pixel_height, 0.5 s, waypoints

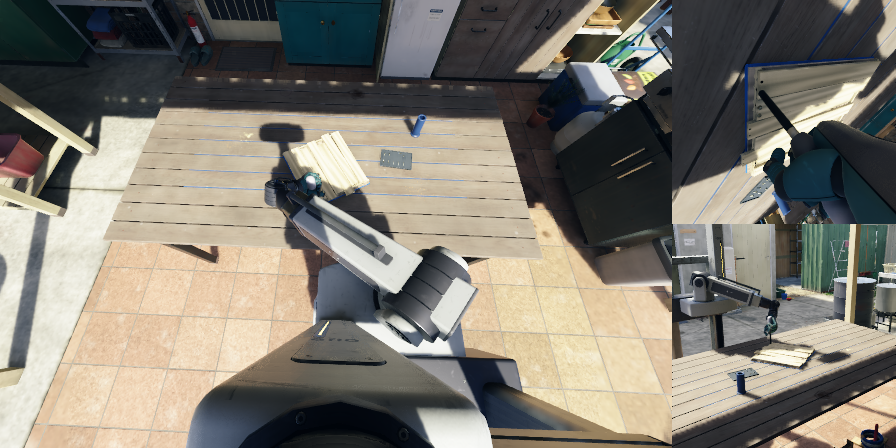R -30 763 448, 96 26 11, -25 61 75, 0, tips 38 65 101, 19 31 74, 5 29 74, -8 26 68, -19 28 64. Base. Camera 884, 0 93 37, 100 0 0

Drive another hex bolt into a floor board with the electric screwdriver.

R328187117497504501500t497507496i500499496m500500500r500500497l501500500 B500500500
